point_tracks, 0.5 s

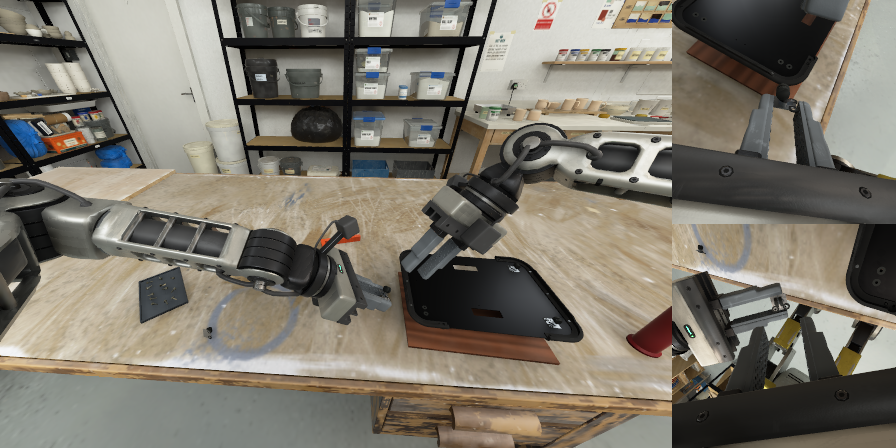R 132 68 369, -55 74 37, 81 38 44, 30. L 75 127 399, 78 41 48, 22 54 -81, 20. Base. Head 14 34. Camera 478, 0 -83 -56
0: (476.2, 207.9, 0.324)
1: (407.0, 260.7, 0.357)
2: (427.5, 270.1, 0.380)
10: (322.6, 275.8, 0.341)
11: (382.8, 306.0, 0.382)
12: (374.2, 287.3, 0.415)
base: (0.000, 0.000, 0.000)
head: (0.245, 0.595)

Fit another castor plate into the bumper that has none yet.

0: (457.9, 223.4, 0.337)
1: (392.3, 272.5, 0.370)
2: (412.6, 281.1, 0.392)
10: (322.6, 277.4, 0.345)
11: (383.7, 305.9, 0.384)
12: (376.3, 288.6, 0.414)
